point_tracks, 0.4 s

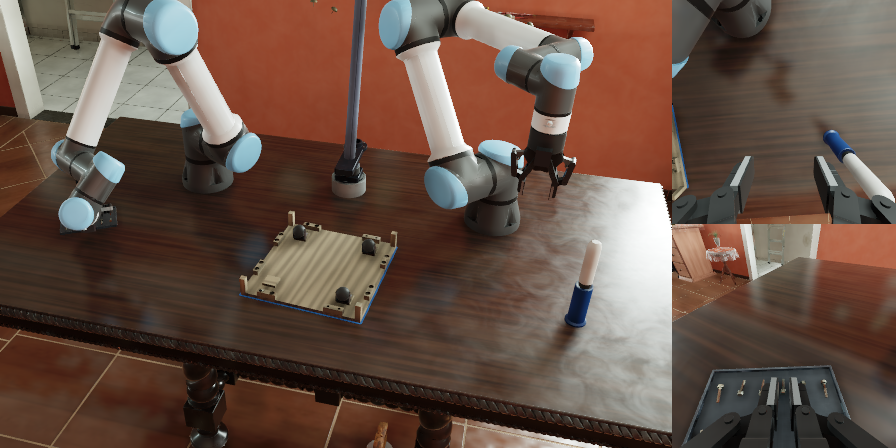R -664 -37 1897, -22 -5 98, 97 -13 21, 10. L 444 -80 1546, -1 83 56, 94 20 -27, 56. Camera 1075, 1 -83 -56
0: (83.8, 211.1, 1.780)
1: (84.0, 210.2, 1.894)
2: (95.6, 208.7, 1.900)
10: (545.9, 138.4, 1.478)
11: (553.8, 190.1, 1.536)
12: (518.8, 183.9, 1.556)

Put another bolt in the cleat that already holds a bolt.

0: (85.0, 212.5, 1.795)
1: (85.0, 211.5, 1.909)
2: (96.5, 210.1, 1.915)
10: (545.8, 138.4, 1.478)
11: (553.8, 190.1, 1.535)
12: (518.8, 183.9, 1.556)
